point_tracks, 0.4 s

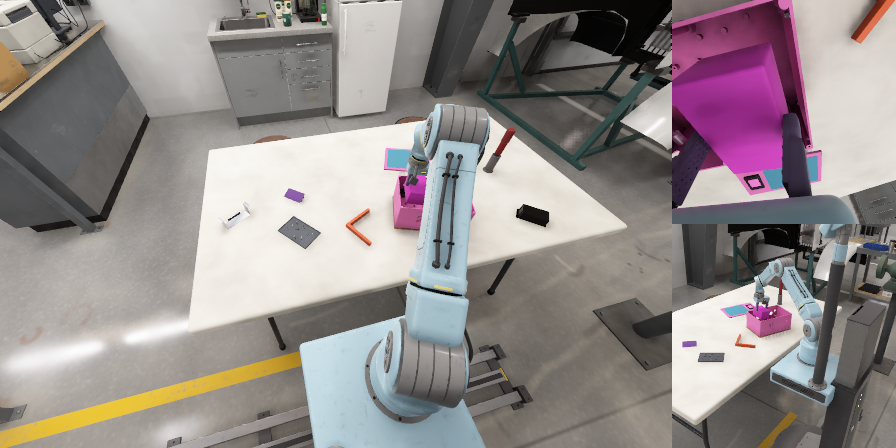R 274 -155 927, -7 61 79, -99 -13 1, 67. Base. Camera 1564, 0 -63 -78
0: (419.6, 154.7, 0.832)
1: (420.1, 182.8, 0.926)
2: (397.0, 179.9, 0.927)
base: (0.000, 0.000, 0.000)

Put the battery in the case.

0: (414.5, 165.3, 0.857)
1: (414.6, 191.4, 0.951)
2: (394.5, 188.9, 0.952)
